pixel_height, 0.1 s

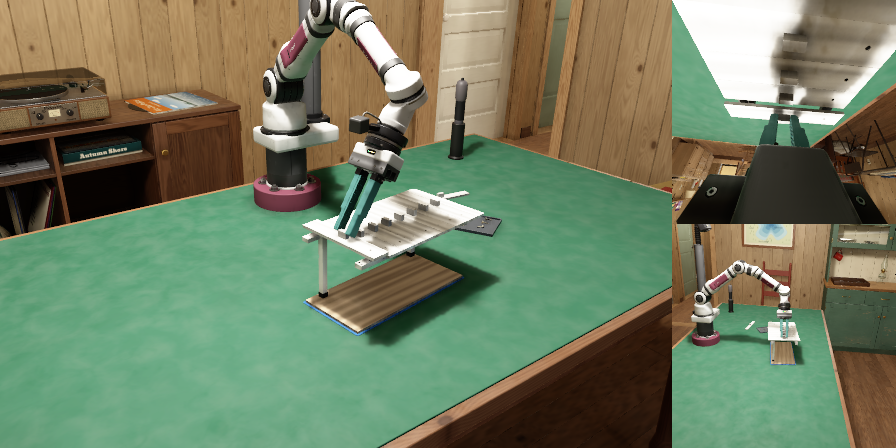R 18 410 897, -41 83 -38, 68 0 -74, 17. Camera 570, 0 41 91, 100 0 0

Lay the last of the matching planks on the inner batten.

R346227157500500501483
